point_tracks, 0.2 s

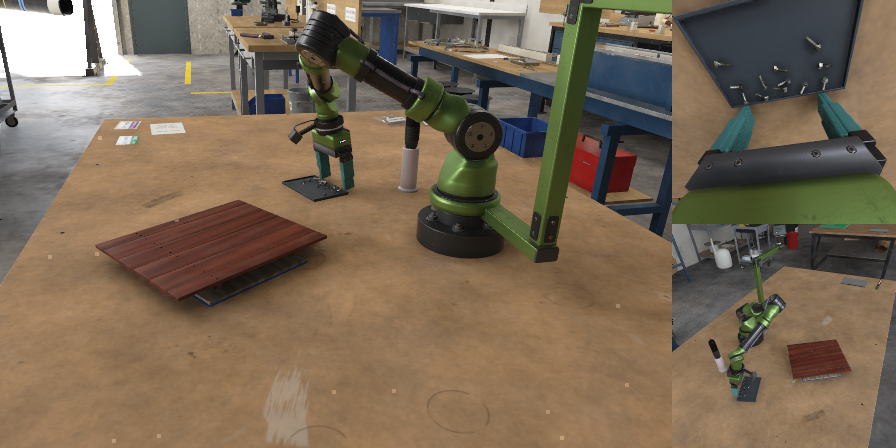R 1 -112 1367, 12 86 49, -57 -34 75, 89. Camera 459, 2 -92 -40
0: (329.0, 130.6, 1.308)
1: (348.5, 183.5, 1.326)
2: (323.1, 171.0, 1.408)

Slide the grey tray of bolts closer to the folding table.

0: (314.8, 133.4, 1.291)
1: (334.2, 187.1, 1.308)
2: (308.4, 174.7, 1.388)
